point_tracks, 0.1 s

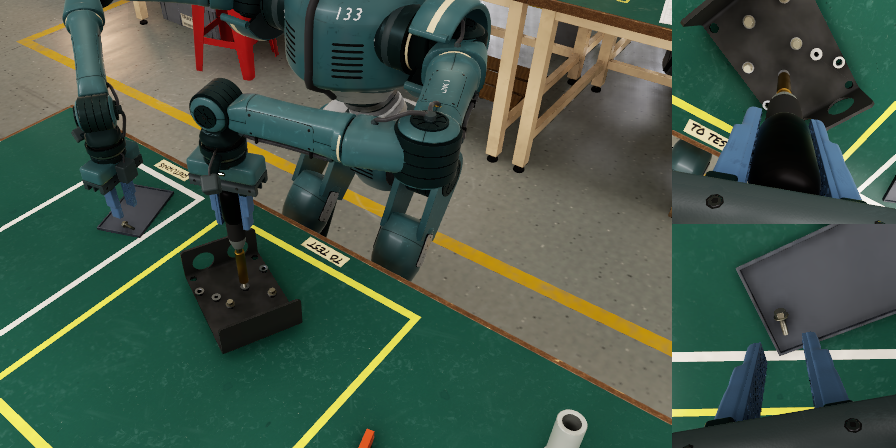R -411 -36 1278, 2 75 66, 44 -60 67, 30. L -164 -10 1064, 1 75 66, -95 -20 25, 36. Base. Camera 867, -1 -76 -65
0: (107.8, 153.9, 1.199)
1: (114.6, 212.2, 1.261)
2: (131.3, 197.2, 1.295)
10: (224.3, 156.0, 0.985)
11: (217.9, 213.7, 1.070)
12: (249.4, 220.5, 1.057)
base: (0.000, 0.000, 0.000)

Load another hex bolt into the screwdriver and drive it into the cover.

0: (107.8, 153.8, 1.199)
1: (114.6, 212.1, 1.261)
2: (131.3, 197.2, 1.295)
10: (224.7, 158.2, 0.987)
11: (228.2, 217.7, 1.069)
12: (239.5, 220.2, 1.064)
